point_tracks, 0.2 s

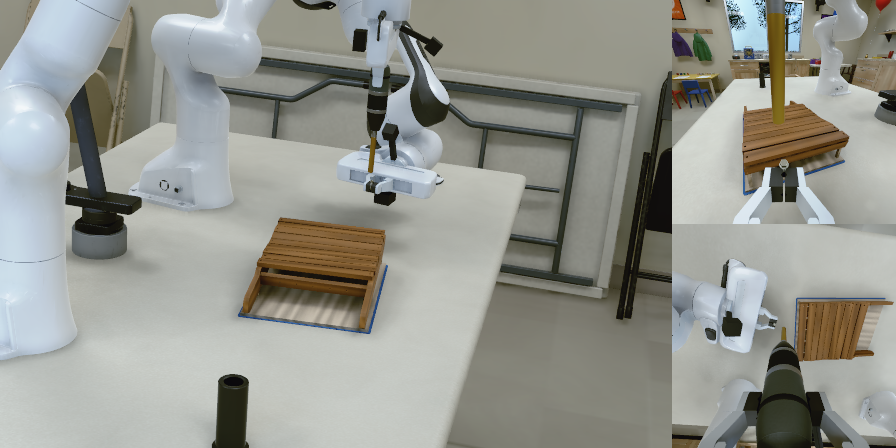R 79 -269 1946, -8 94 33, -14 32 -94, 37. L 71 -71 2048, -45 34 -83, -89 -22 39, 2. Camera 751, 8 -94 -34
0: (384.6, 9.9, 1.905)
1: (379.8, 73.0, 1.972)
2: (376.7, 79.0, 1.919)
10: (397.0, 167.6, 2.148)
11: (367.1, 184.9, 2.053)
12: (377.3, 187.2, 2.044)

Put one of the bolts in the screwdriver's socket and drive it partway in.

0: (385.8, 10.5, 1.921)
1: (380.5, 74.8, 1.971)
2: (379.3, 77.1, 1.952)
10: (397.0, 167.6, 2.148)
11: (367.5, 184.9, 2.053)
12: (377.0, 187.1, 2.045)
